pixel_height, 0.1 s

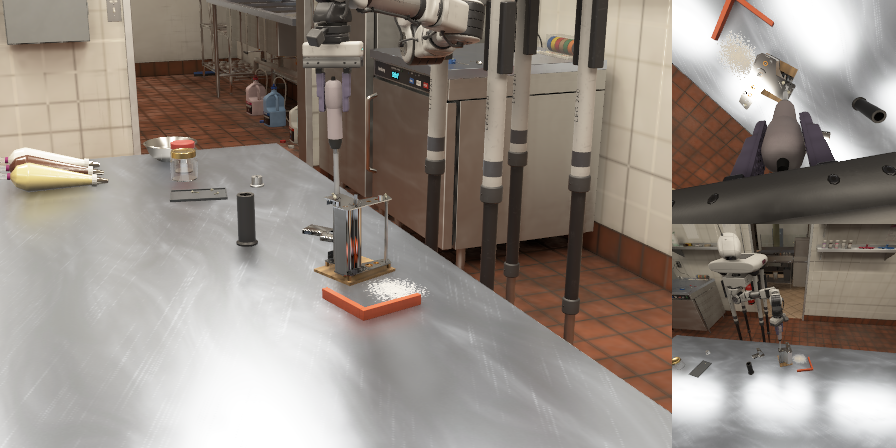R -6 311 1756, 1 100 -7, -99 2 16, 35. Base. Camera 648, 0 30 95, 100 1 0

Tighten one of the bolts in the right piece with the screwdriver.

R332107332502500502465 B500500500
